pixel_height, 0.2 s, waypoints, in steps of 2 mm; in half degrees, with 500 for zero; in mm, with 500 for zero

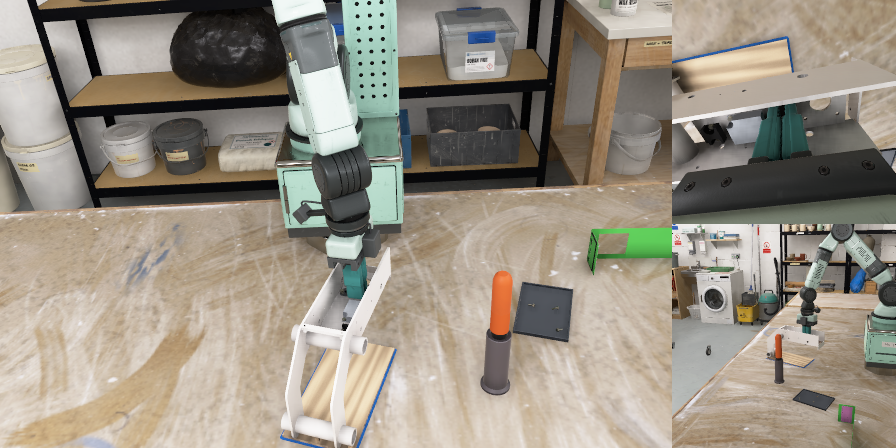R -17 675 856, 5 100 -2, 34 0 94, 6. Camera 1579, -4 54 84, 100 8 0

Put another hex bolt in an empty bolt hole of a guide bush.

R356288451500500500494
